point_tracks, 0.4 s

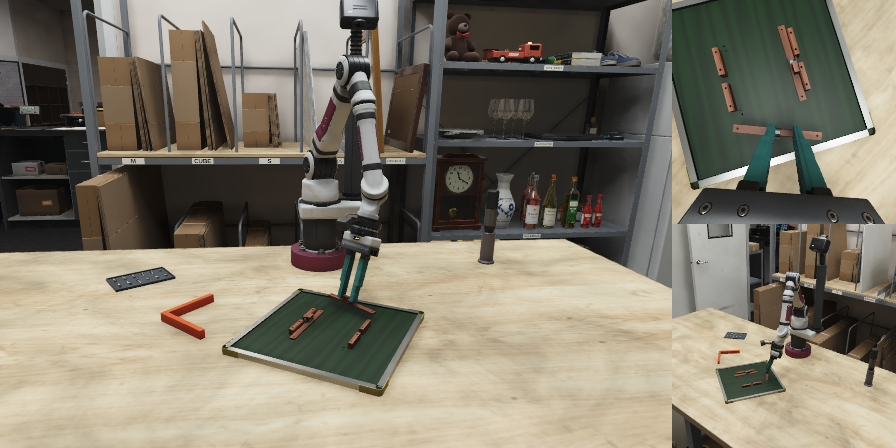R 27 158 1011, -24 97 1, -71 -18 68, 25. Camera 1212, 2 -97 -25
0: (360.1, 241.7, 1.010)
1: (354.4, 296.7, 0.995)
2: (339.8, 290.9, 1.026)

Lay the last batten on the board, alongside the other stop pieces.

0: (368.7, 237.6, 0.959)
1: (354.3, 293.4, 0.954)
2: (346.3, 286.7, 0.989)
